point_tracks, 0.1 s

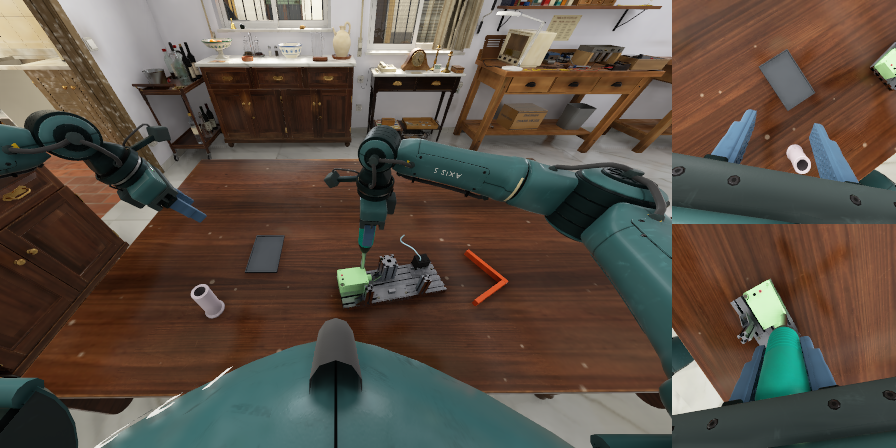R 73 23 520, 0 70 71, 8 -71 70, 36. L -315 -35 490, 30 43 85, 71 50 -50, 60. Base. Head 0 45. Camera 581, 0 -71 -71
0: (372.5, 191.1, 0.434)
1: (366.5, 242.1, 0.500)
2: (366.1, 224.2, 0.539)
10: (132.3, 173.3, 0.388)
11: (198.4, 216.2, 0.470)
12: (184.3, 199.0, 0.510)
base: (0.000, 0.000, 0.000)
head: (-0.001, 0.787)

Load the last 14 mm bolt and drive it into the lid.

0: (372.2, 193.7, 0.439)
1: (366.1, 237.9, 0.517)
2: (366.0, 231.5, 0.531)
10: (132.7, 173.3, 0.389)
11: (198.6, 216.1, 0.471)
12: (184.5, 199.0, 0.511)
